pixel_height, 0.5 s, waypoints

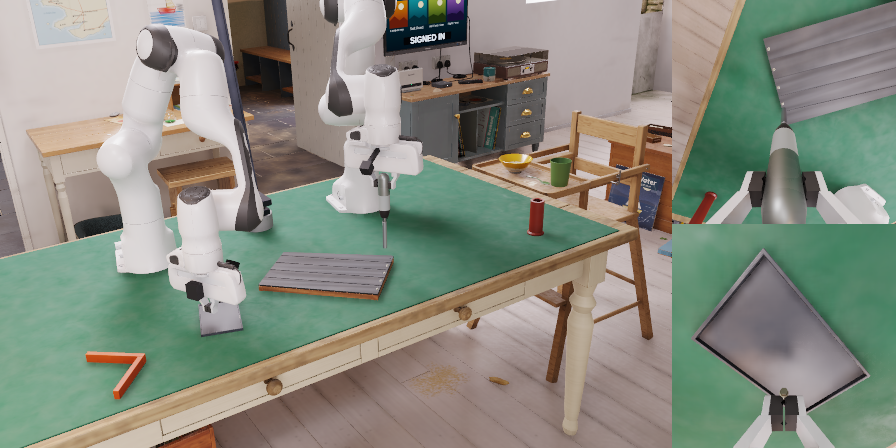R -334 755 1362, 0 100 0, 86 0 -51, 2. L 91 547 1582, -1 100 -1, -88 -1 48, 30. Camera 797, -2 38 92, 100 5 0

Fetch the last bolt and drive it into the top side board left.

R227290066510516484499 L366186247496470544470
